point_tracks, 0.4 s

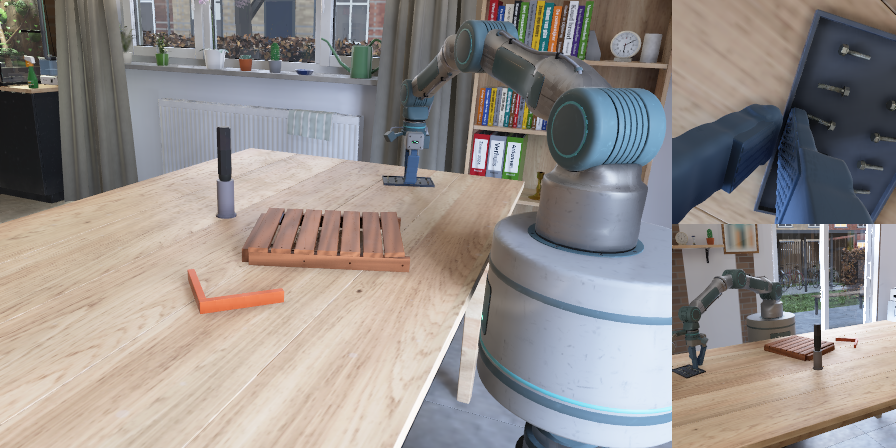R 212 -124 1622, -4 95 32, 4 -32 95, 4. Base. Camera 405, 3 -95 -32
0: (412.1, 138.8, 1.584)
1: (408.9, 181.2, 1.611)
2: (408.2, 179.1, 1.634)
base: (0.000, 0.000, 0.000)

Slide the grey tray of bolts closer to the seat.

0: (412.9, 142.5, 1.576)
1: (409.7, 185.2, 1.601)
2: (408.5, 182.9, 1.627)
